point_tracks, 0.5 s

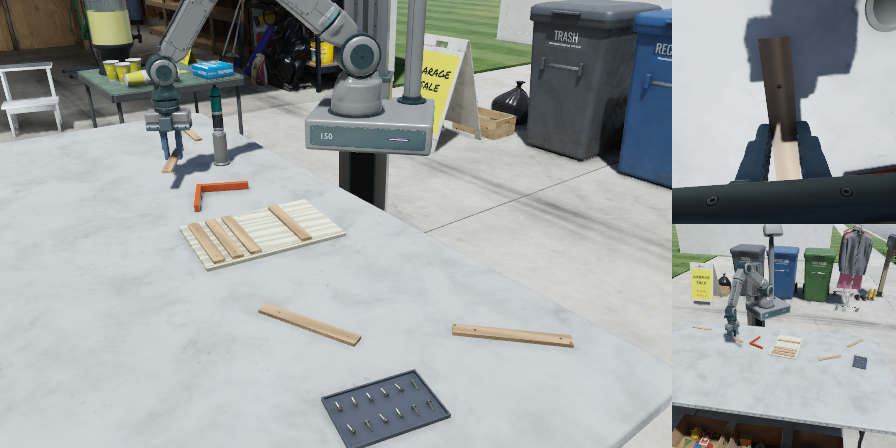R -438 -187 1482, 0 89 45, 100 -3 6, 22. Base. Camera 556, 0 -90 -44
0: (166.5, 109.9, 1.428)
1: (164.7, 153.9, 1.480)
2: (180.7, 153.5, 1.483)
base: (0.000, 0.000, 0.000)

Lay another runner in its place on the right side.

0: (186.7, 120.1, 1.343)
1: (188.5, 166.6, 1.394)
2: (196.7, 166.1, 1.398)
